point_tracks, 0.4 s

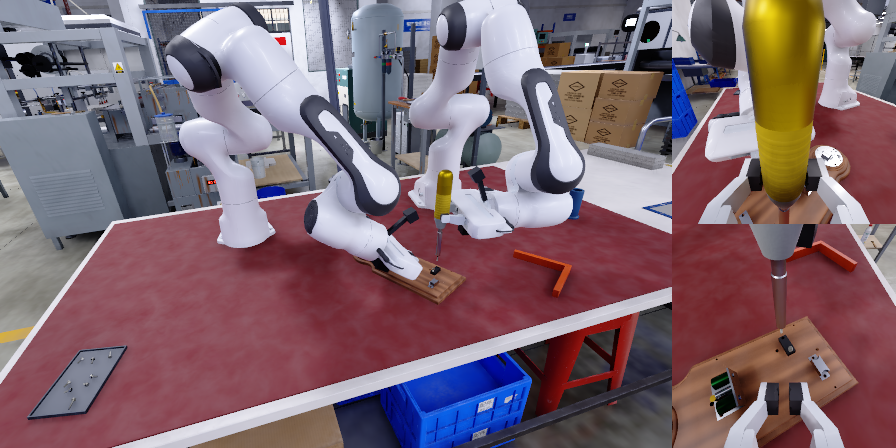R 180 81 822, 83 35 44, 28 41 -86, 8. L 253 -24 799, -100 5 1, -2 -44 90, 34. Camera 519, -6 -90 -44
0: (370.5, 240.2, 0.769)
1: (406.5, 253.3, 0.834)
2: (412.1, 259.2, 0.810)
10: (493.2, 210.2, 0.798)
11: (438.9, 208.2, 0.823)
12: (445.7, 217.6, 0.775)

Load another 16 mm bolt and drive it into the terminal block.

0: (377.8, 247.9, 0.784)
1: (411.5, 262.1, 0.850)
2: (417.2, 268.3, 0.825)
10: (494.0, 215.8, 0.803)
11: (442.1, 216.4, 0.813)
12: (444.6, 220.1, 0.795)
